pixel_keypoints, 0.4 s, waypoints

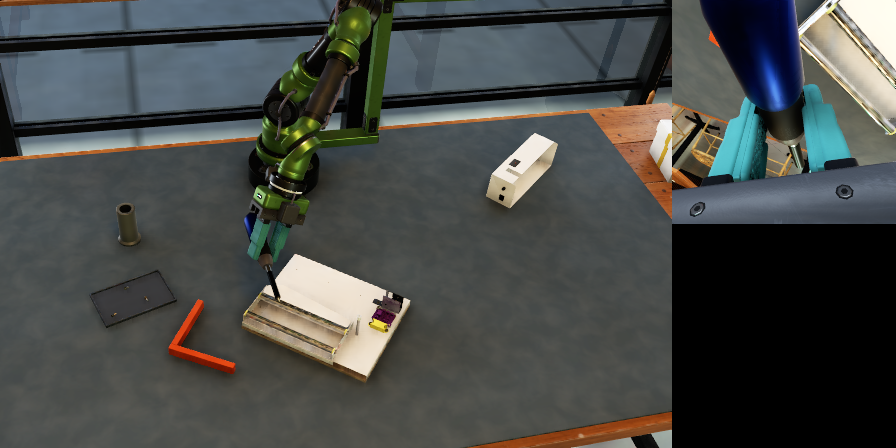R -137 54 1519, -34 91 24, 80 14 59, 30. Camera 1243, 7 -73 -68

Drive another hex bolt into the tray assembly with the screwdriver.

R476451502448539491458540495
